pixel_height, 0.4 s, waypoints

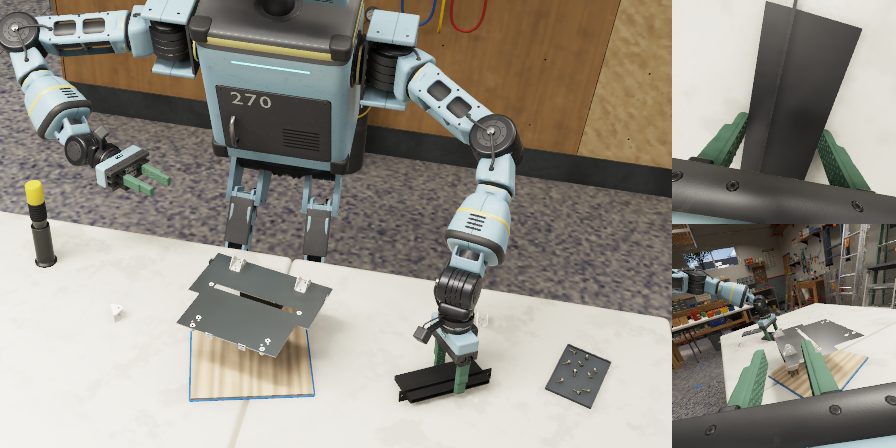R -298 1051 1482, 82 0 -57, -57 0 -82, 38. L 318 1273 1199, 5 99 -13, -36 14 92, 74. Base. Camera 1291, 4 60 80, 100 -7 0

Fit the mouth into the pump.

R166184245513498499500 L448368032500503500492
